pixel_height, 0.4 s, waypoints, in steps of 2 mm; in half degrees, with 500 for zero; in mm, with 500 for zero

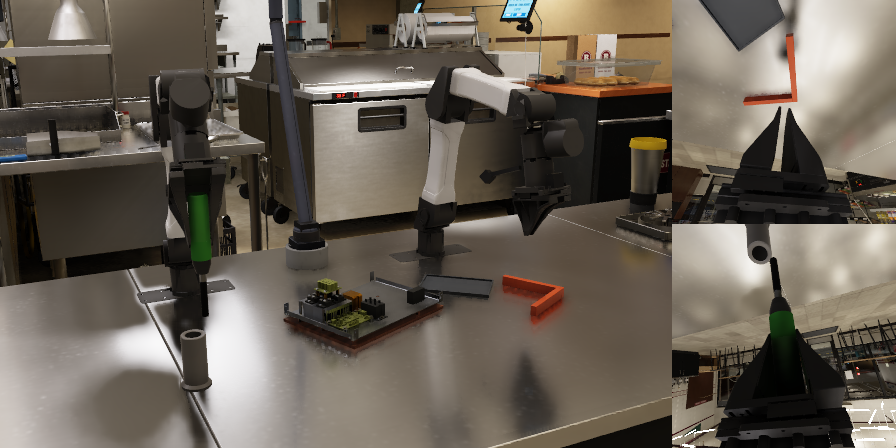R -210 311 1061, 18 77 -62, 96 0 28, 30. L 386 414 1441, 10 98 -17, 85 0 52, 9. Camera 1307, 0 26 96, 100 2 0

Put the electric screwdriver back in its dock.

R189248491501504500490 L527229446500500500501
